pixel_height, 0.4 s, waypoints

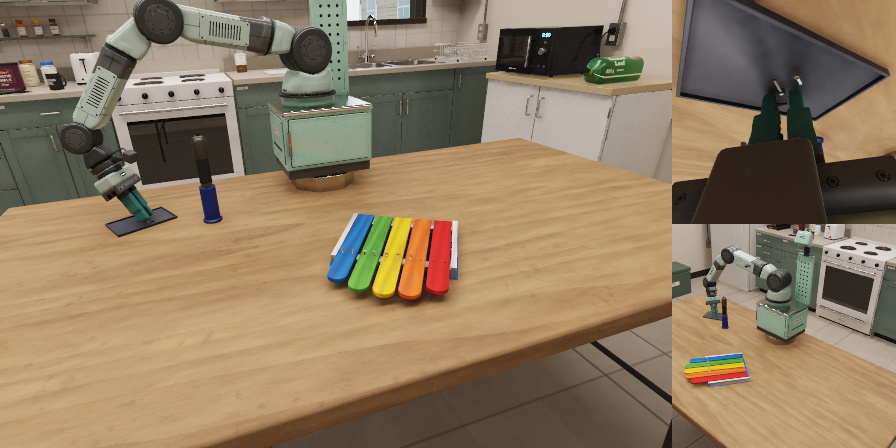R -502 407 946, 46 88 -4, 9 0 100, 11. Camera 431, -2 43 90, 100 4 0

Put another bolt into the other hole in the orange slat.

R143214021500500500489
